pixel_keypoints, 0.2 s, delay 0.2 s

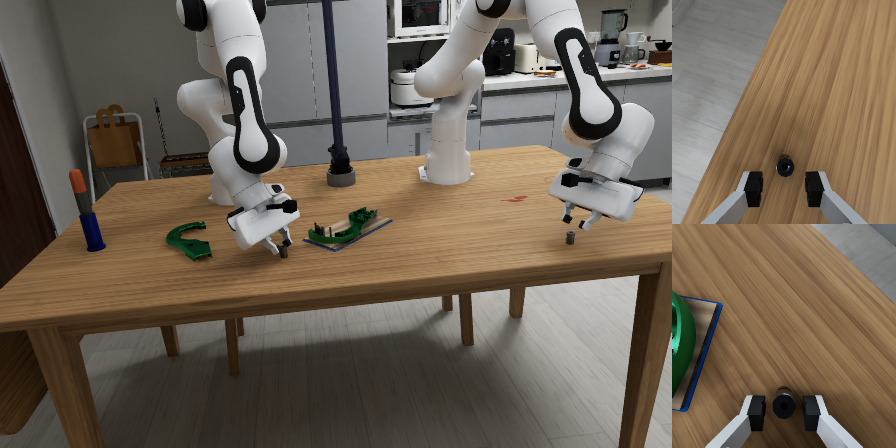R -133 51 1170, 53 85 4, -53 36 -77, 31. L 561 -7 1125, -47 88 10, -42 -32 85, 35. Camera 519, -7 -92 -38

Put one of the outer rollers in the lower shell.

R425463487451525500439537500 L764426500
